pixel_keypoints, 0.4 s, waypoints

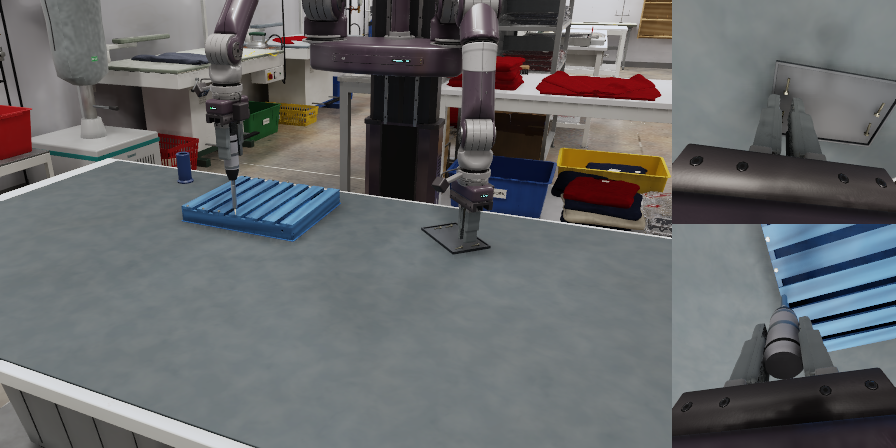R -240 -164 1293, -1 92 38, 47 -33 82, 33. L 288 24 1246, 0 92 39, -32 -37 87, 12. Base. Camera 532, 0 -92 -38

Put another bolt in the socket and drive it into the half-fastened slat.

R391312498391393509397390488
